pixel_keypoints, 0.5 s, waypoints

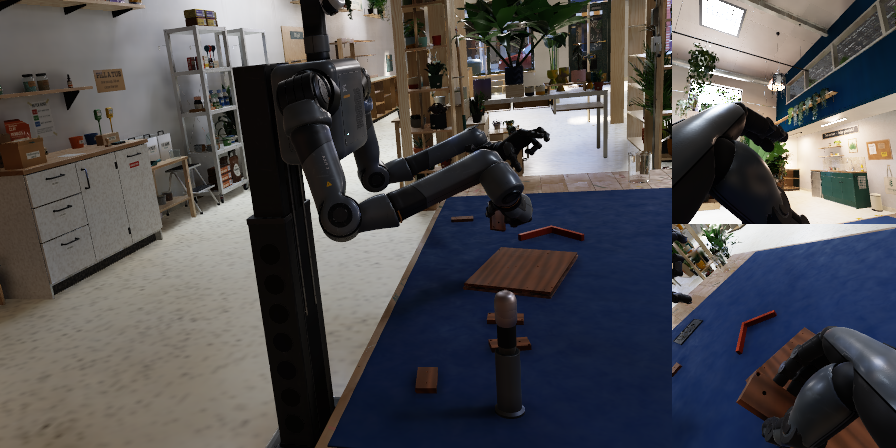R 407 -24 1498, -26 32 91, 96 13 23, 32, tips 16 21 124, 26 69 125, 6 70 125, -14 43 56. L 549 -203 1711, 22 52 -82, -52 78 35, 92, tips 17 8 123, 29 -101 125, 6 -101 125, -13 -40 67. Base. Camera 576, -11 -96 -25

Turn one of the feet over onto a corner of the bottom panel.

R716437562685424562697431560t502512498i499493499m500495498r500500500 L671384489679425478699375485t500501501i500499500m500500500r500500500 B500500500
